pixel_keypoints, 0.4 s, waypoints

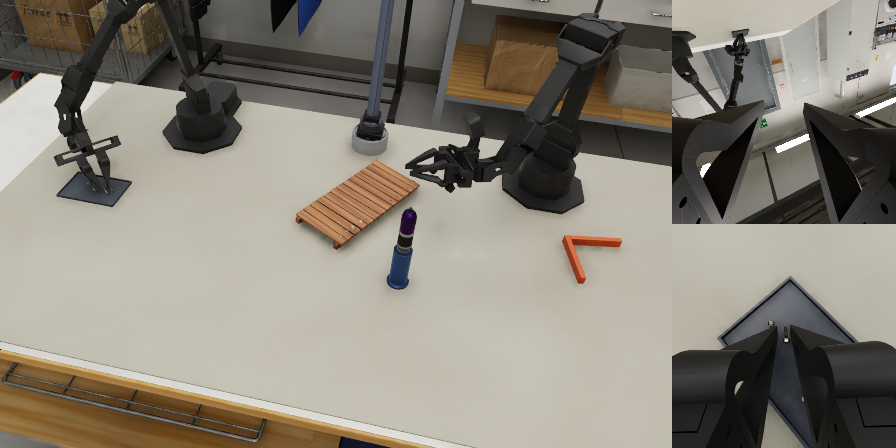R -567 -95 1329, 33 92 22, -79 40 -47, 11. L 162 -117 1140, -99 6 -13, 14 48 -87, 36. Camera 887, 4 -73 -69

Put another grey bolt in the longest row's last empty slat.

R248372502275438501263445501 L630412500579423500572408500
